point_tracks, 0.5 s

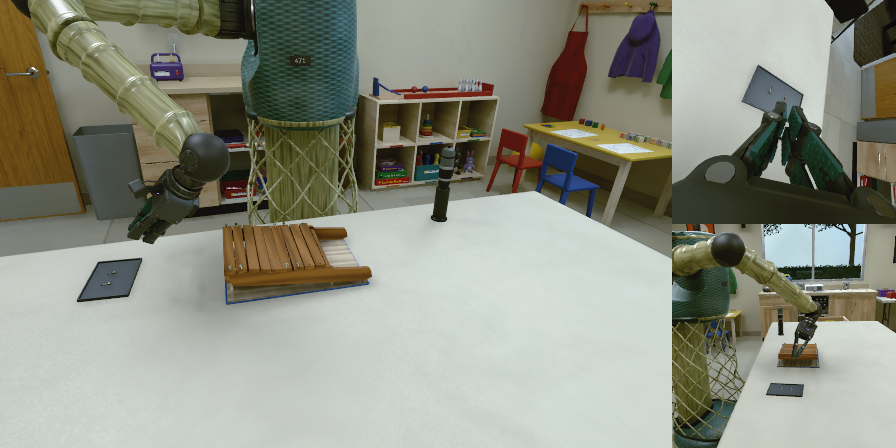R -389 15 823, -68 57 46, -23 -76 60, 6. Base. Camera 517, 2 -89 -45
0: (172.7, 194.6, 0.768)
1: (142.7, 235.4, 0.815)
2: (143.4, 225.4, 0.831)
base: (0.000, 0.000, 0.000)

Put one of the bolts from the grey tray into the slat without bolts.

0: (221.2, 196.8, 0.732)
1: (204.2, 238.7, 0.806)
2: (198.5, 231.1, 0.810)
